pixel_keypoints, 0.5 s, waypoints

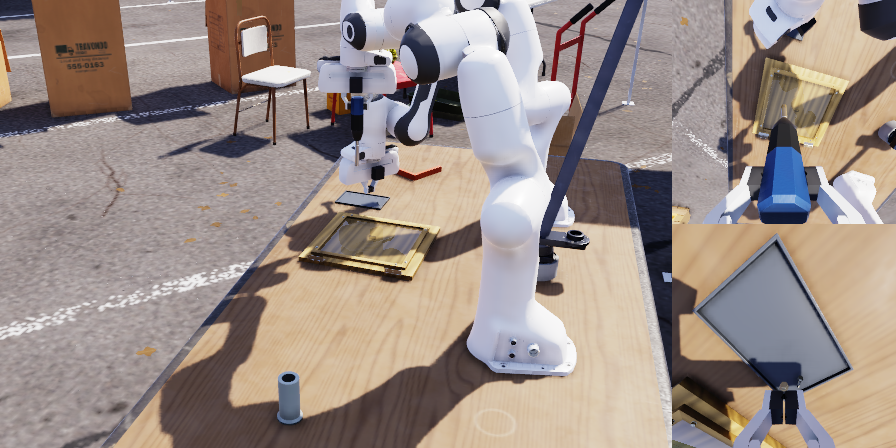R 101 -108 2221, 0 91 42, 84 -23 50, 2. L 56 -312 1913, 1 90 44, 99 4 -10, 32. Camera 901, 0 -90 -43

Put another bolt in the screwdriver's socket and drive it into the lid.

R533383500530439503534439497 L520252500524320501516321499
